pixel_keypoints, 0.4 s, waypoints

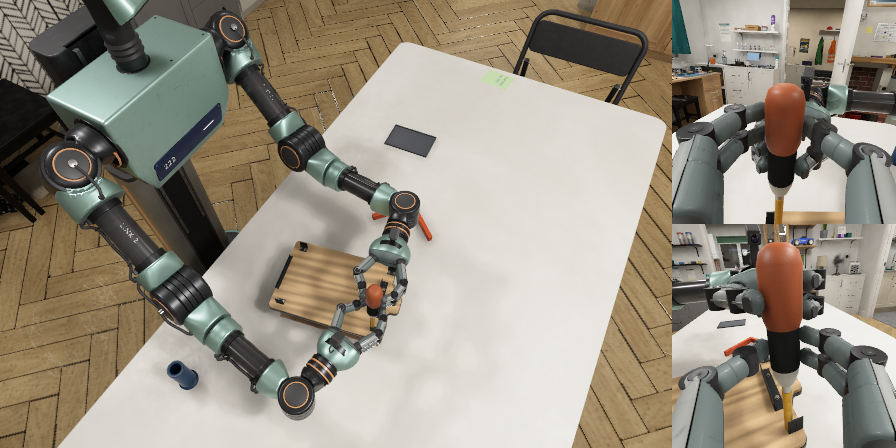R 75 180 938, 64 -64 42, 77 50 -39, 24, tips 0 -21 145, 12 21 147, -12 21 147. L 79 148 907, -35 77 -54, -94 -26 23, 27, tips 0 22 145, 12 -22 145, -12 -22 146. Base. Camera 1088, -5 -56 -83

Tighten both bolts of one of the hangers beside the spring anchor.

R499691496523613500546636495t500491500i500509500m500509500 L552536499530603496545609500t500470485i500526490m500525491 B500500500
